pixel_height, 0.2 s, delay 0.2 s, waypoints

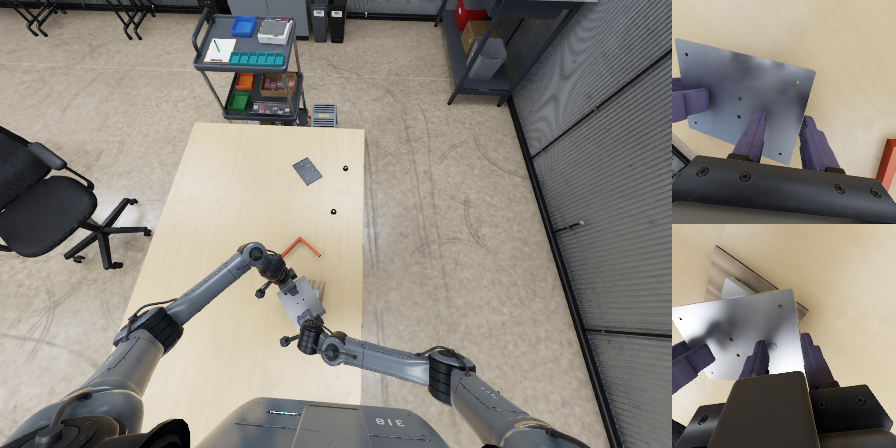R -101 926 -27, -14 96 23, 53 26 -80, 42. L -175 920 87, 14 97 -21, -54 25 81, 41. Base. Camera 994, 0 93 36, 100 0 0

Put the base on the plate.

R307314074503499503494 L293289074496499498495 B528565354
